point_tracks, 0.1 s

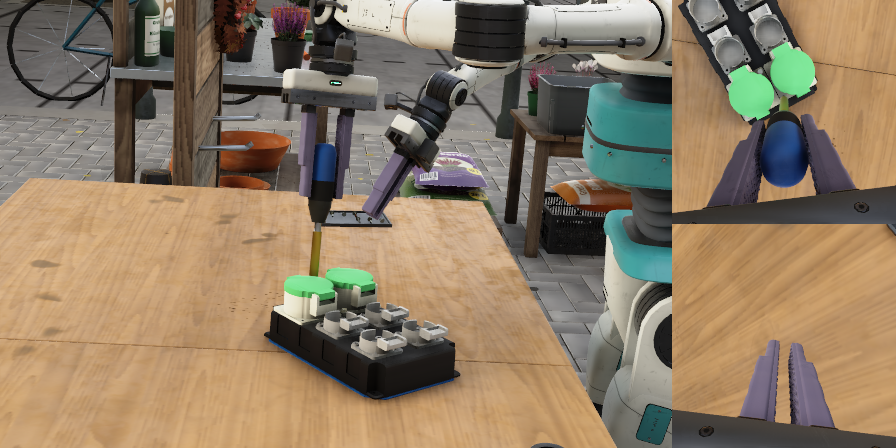R 67 -27 2024, -53 84 -11, 41 36 84, 11. L -21 -50 1606, -9 99 8, -94 -6 -33, 36. Base. Camera 1363, 6 -96 -27
0: (406.3, 152.7, 2.037)
1: (368.5, 205.0, 2.011)
2: (375.1, 211.4, 2.037)
10: (327.5, 104.5, 1.597)
11: (301.6, 187.0, 1.597)
12: (338.8, 189.6, 1.615)
base: (0.000, 0.000, 0.000)

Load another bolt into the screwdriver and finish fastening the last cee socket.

0: (401.8, 148.6, 2.058)
1: (367.8, 203.4, 2.037)
2: (376.5, 209.4, 2.061)
10: (327.7, 103.7, 1.597)
11: (313.8, 187.0, 1.602)
12: (327.2, 188.0, 1.609)
